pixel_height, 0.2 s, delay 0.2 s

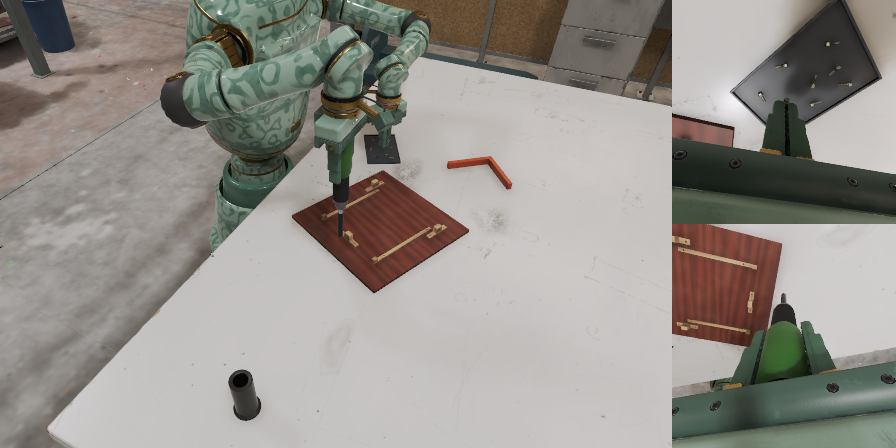R 11 509 700, -1 100 0, -44 0 -90, 37. L 141 748 1163, -2 100 -2, 77 2 64, 2. Base. Camera 792, 0 68 74, 100 0 0

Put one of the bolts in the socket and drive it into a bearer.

R343164274508500492464 L388143068490417529498 B500500500
